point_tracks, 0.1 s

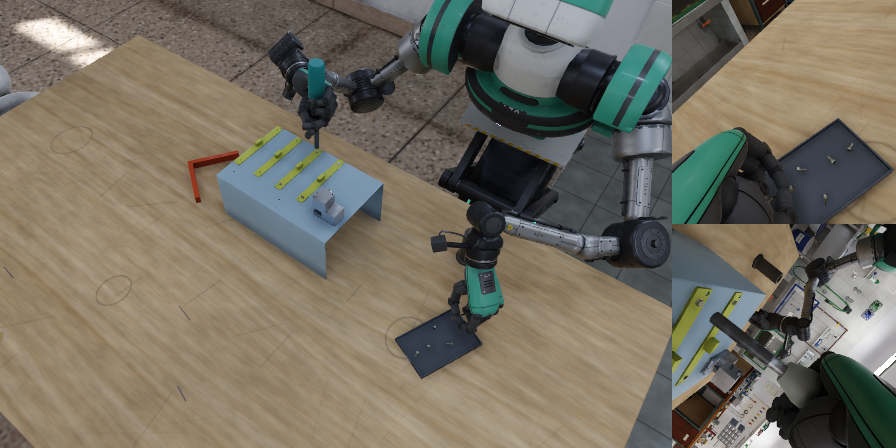R -54 -190 1115, -22 83 -52, 97 25 -1, 0, tips 15 51 120, 23 45 124, 5 37 118, -10 39 72, -22 38 70. L 238 188 1085, -28 57 77, -34 -81 47, 0, tips 18 -39 106, 19 -52 108, 6 -44 67, -10 -41 60, -21 -40 54. Base. Camera 1013, -1 -62 -78
0: (322.1, 89.1, 1.178)
1: (303.9, 128.9, 1.115)
2: (313.4, 131.2, 1.115)
3: (0.015, 0.051, 0.120)
4: (0.023, 0.045, 0.124)
5: (0.005, 0.037, 0.118)
6: (-0.010, 0.039, 0.072)
7: (-0.022, 0.038, 0.070)
10: (484.8, 289.1, 0.992)
11: (452.7, 313.1, 1.089)
12: (457.1, 322.1, 1.080)
13: (0.018, -0.039, 0.106)
14: (0.019, -0.052, 0.108)
15: (0.006, -0.044, 0.067)
16: (-0.010, -0.041, 0.060)
17: (-0.021, -0.040, 0.054)
base: (0.000, 0.000, 0.000)

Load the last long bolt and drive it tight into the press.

0: (322.3, 88.4, 1.177)
1: (304.1, 128.5, 1.115)
2: (313.6, 130.9, 1.115)
3: (0.029, 0.075, 0.104)
4: (0.014, 0.020, 0.108)
5: (0.004, 0.032, 0.114)
6: (-0.010, 0.040, 0.066)
7: (-0.021, 0.039, 0.060)
10: (489.7, 283.8, 0.984)
11: (453.6, 303.0, 1.085)
12: (456.9, 312.5, 1.076)
13: (0.018, -0.040, 0.105)
14: (0.020, -0.051, 0.107)
